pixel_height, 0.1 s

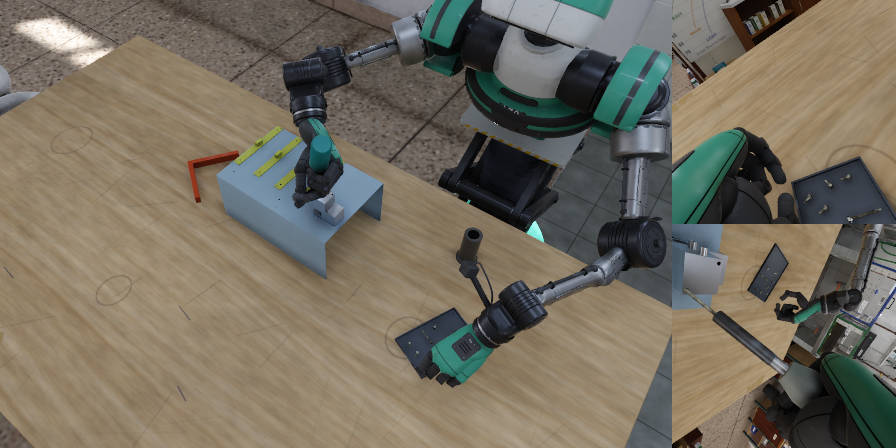R -66 716 621, -48 40 -78, 86 38 -34, 0, tips 16 49 121, 24 46 124, 5 37 119, -10 39 74, -22 37 71. L 181 969 436, -13 97 18, 81 0 59, 3, tips 18 -34 106, 18 -60 108, 6 -44 74, -10 -40 66, -22 -39 59. Base. Camera 1013, -1 78 62, 100 1 0

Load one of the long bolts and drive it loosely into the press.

R300199296501500500500t514529482i490475485m499494495r500501492l501502488 L434361045500500500499t500500499i500500500m500500500r500500500l500499499 B500500500
